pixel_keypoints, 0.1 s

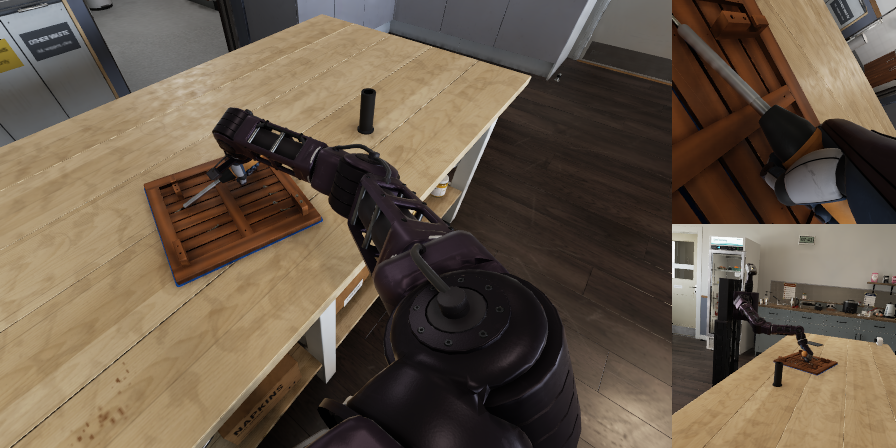R -203 -103 761, 26 57 78, -65 -49 58, 0, tips 31 50 88, 17 31 69, 5 25 65, -7 21 62, -18 23 63. Base. Head -51 50. Camera 1300, 0 -64 -77

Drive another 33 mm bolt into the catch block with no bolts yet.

R387367487417428490413423490t498511493i501507473m499513481r498514480l499510473
